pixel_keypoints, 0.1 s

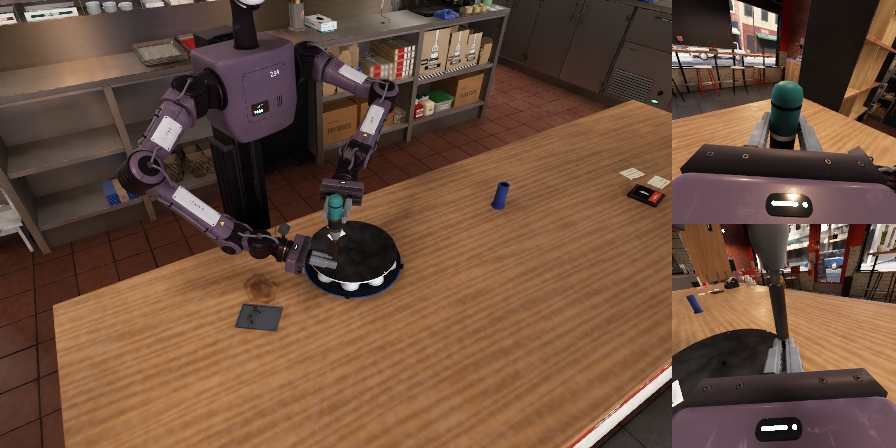R -9 107 1155, 97 24 -3, -18 63 -76, 5. L -3 -19 1045, -19 68 -71, -98 -12 14, 36. Base. Camera 928, 0 -77 -64

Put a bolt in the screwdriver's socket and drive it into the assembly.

R454538497496552497495559503 L506443501494487499502488504
